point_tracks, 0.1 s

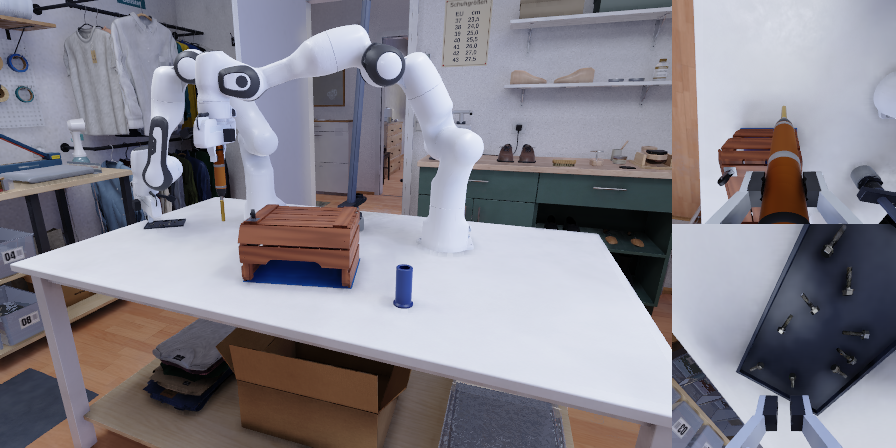R -746 -24 1598, -9 91 40, 67 35 -66, 10. L -349 -198 1178, -1 96 29, 17 -28 94, 31. Camera 468, -1 -96 -29
0: (145.3, 188.4, 1.550)
1: (146.7, 215.6, 1.607)
2: (149.5, 218.2, 1.588)
10: (213.5, 113.3, 1.143)
11: (220.3, 154.5, 1.202)
12: (212.6, 156.7, 1.154)

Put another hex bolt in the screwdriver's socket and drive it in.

0: (145.9, 190.7, 1.549)
1: (147.3, 218.0, 1.605)
2: (150.2, 220.5, 1.586)
10: (213.4, 113.0, 1.143)
11: (218.0, 154.8, 1.187)
12: (215.0, 155.7, 1.168)
